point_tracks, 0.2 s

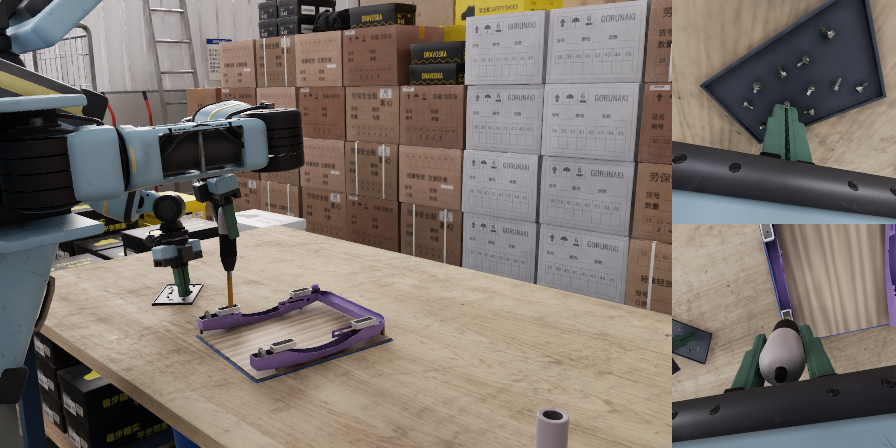R -221 13 1325, 19 93 33, 57 17 -80, 35. L -373 166 1583, 14 98 11, 67 -17 72, 2. Base. Camera 514, -2 -98 -22
0: (212.9, 174.0, 1.285)
1: (221.7, 227.1, 1.347)
2: (233.4, 232.0, 1.303)
10: (174.9, 242.6, 1.571)
11: (186.8, 289.4, 1.591)
12: (179.4, 291.6, 1.575)
base: (0.000, 0.000, 0.000)

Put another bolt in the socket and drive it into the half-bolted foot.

0: (213.6, 172.5, 1.285)
1: (225.9, 227.1, 1.333)
2: (230.2, 228.9, 1.317)
10: (175.0, 242.6, 1.571)
11: (186.7, 289.5, 1.591)
12: (179.6, 291.6, 1.576)
